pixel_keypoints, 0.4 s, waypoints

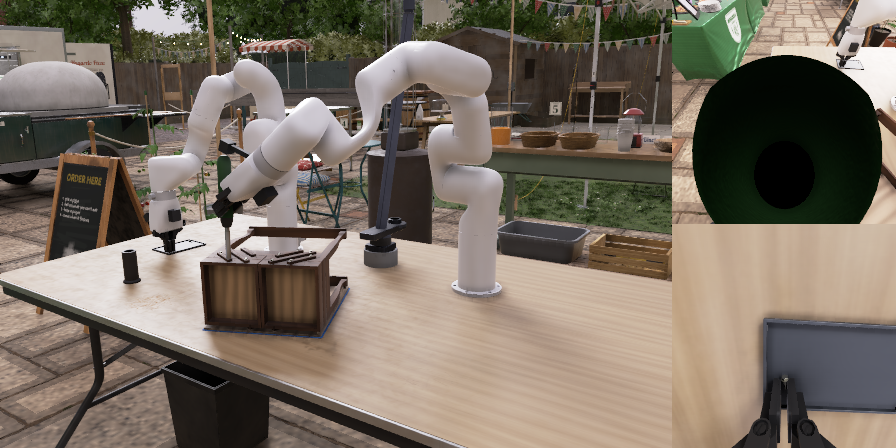R -537 66 1991, 5 97 22, 62 -20 76, 6. L -228 -42 1308, -63 51 58, 57 -20 80, 29. Camera 544, -3 -97 -23

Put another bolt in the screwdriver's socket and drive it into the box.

R329475501331530503335528499 L424426501395472492389474510
